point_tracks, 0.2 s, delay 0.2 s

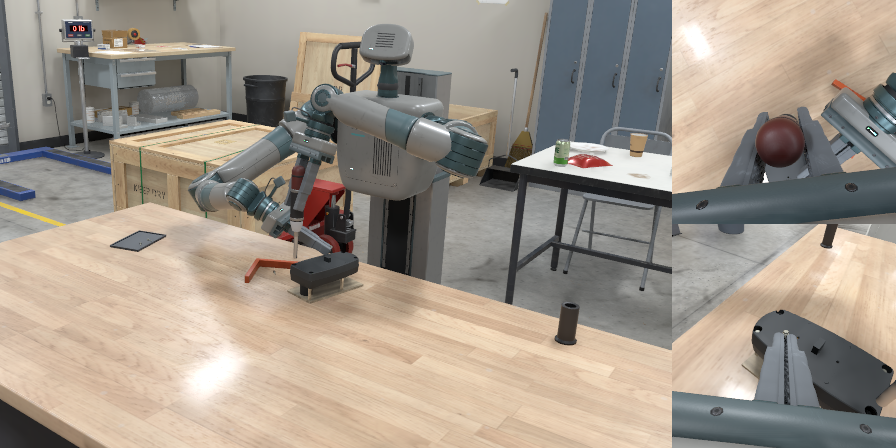R -26 65 1849, 84 54 -7, -27 29 -92, 2. L -99 -49 1730, -32 94 10, -56 -27 78, 33. Camera 730, 3 -95 -31
0: (286.3, 222.9, 1.858)
1: (326.1, 246.8, 1.859)
2: (323.7, 249.6, 1.839)
10: (309.3, 155.1, 1.718)
11: (288.2, 199.8, 1.751)
12: (299.5, 205.2, 1.709)

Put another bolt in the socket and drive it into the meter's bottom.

0: (273.6, 212.4, 1.832)
1: (316.7, 231.5, 1.837)
2: (315.0, 234.0, 1.818)
10: (311.1, 114.2, 1.700)
11: (291.5, 160.9, 1.726)
12: (299.1, 163.9, 1.698)
